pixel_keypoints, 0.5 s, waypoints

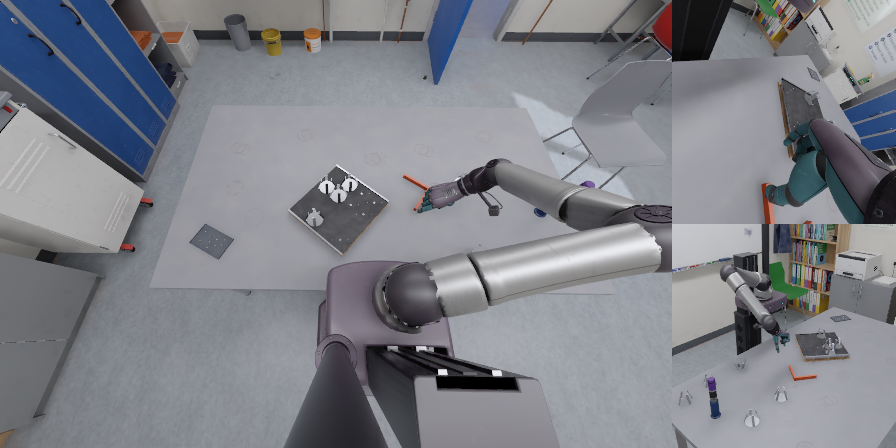R 346 -55 823, -6 26 96, -97 22 -12, 44, tips 15 7 124, 15 87 125, 7 44 75, -10 40 66, -22 39 59. Base. Camera 849, 0 -41 -91

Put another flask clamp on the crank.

R658477461647500453625491475t500500500i500500500m500500500r500500500l500500500 B500500500
